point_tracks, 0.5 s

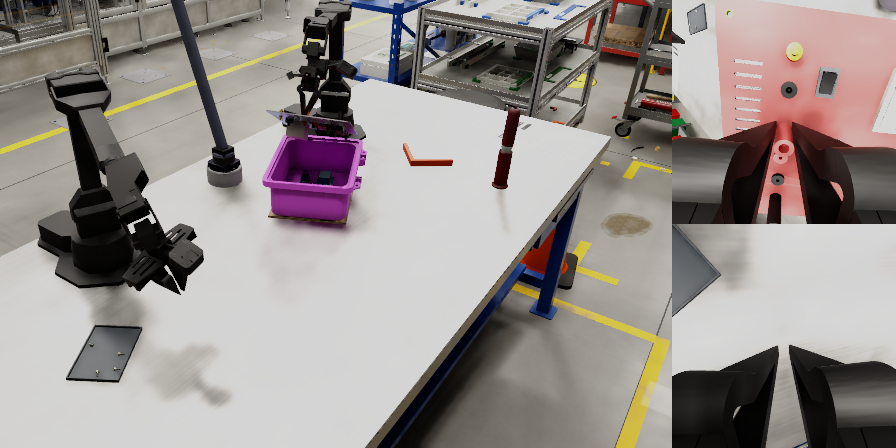R -299 124 1220, 23 73 64, 56 -64 53, 9. L -75 -278 1596, -14 99 5, 5 -4 100, 14. Camera 852, 3 -86 -52
0: (152.7, 243.3, 1.143)
1: (173.5, 293.2, 1.212)
2: (184.0, 282.5, 1.228)
10: (311.5, 64.1, 1.590)
11: (305.6, 113.0, 1.613)
12: (304.3, 111.2, 1.580)

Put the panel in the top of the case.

0: (123.9, 276.6, 1.135)
1: (135.4, 331.6, 1.191)
2: (142.6, 320.8, 1.214)
10: (311.4, 64.1, 1.591)
11: (305.4, 112.7, 1.608)
12: (304.5, 111.5, 1.585)
